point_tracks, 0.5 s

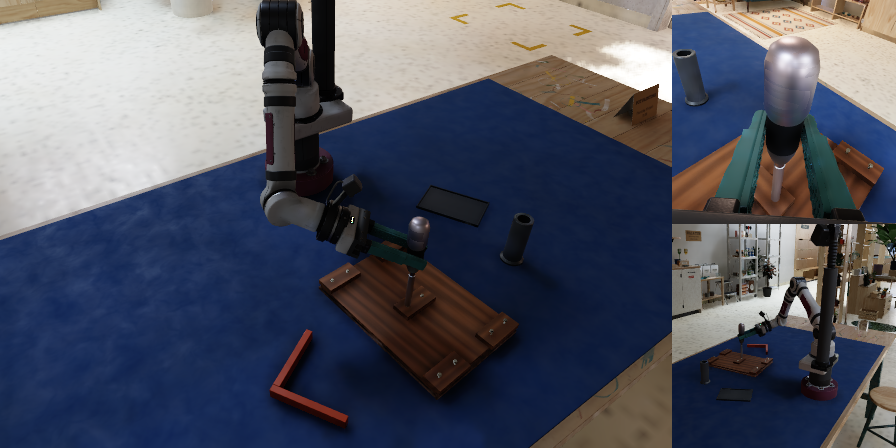R 138 52 842, 93 35 11, -15 64 -75, 29. Camera 741, 1 -76 -65
0: (351.1, 229.3, 0.828)
1: (418.1, 244.1, 0.860)
2: (417.4, 264.2, 0.823)

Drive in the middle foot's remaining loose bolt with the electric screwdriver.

0: (351.2, 231.6, 0.831)
1: (417.7, 252.0, 0.852)
2: (417.4, 260.2, 0.837)
